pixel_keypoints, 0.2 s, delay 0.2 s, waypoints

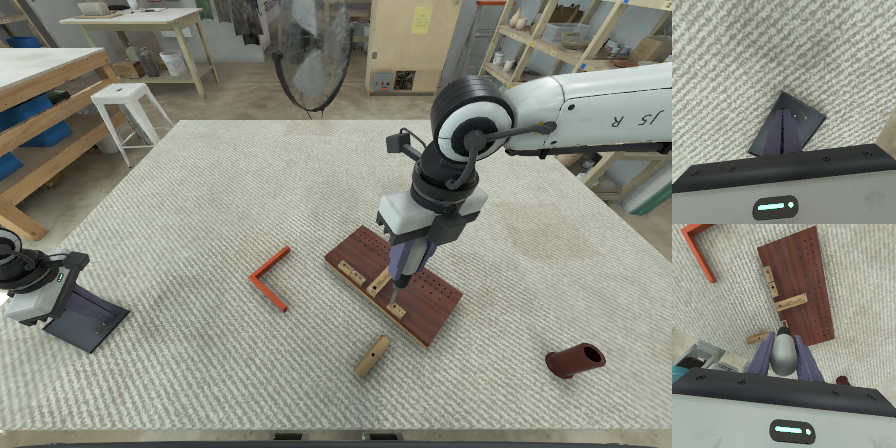R 123 75 416, 0 67 74, 94 -25 23, 34. L -529 206 544, 0 67 74, 34 70 -63, 2. Base. Head 0 48. Camera 557, 0 -67 -74

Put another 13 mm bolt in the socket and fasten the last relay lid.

R587497509563567516573563497 L224597501269638505271629497 B500500500
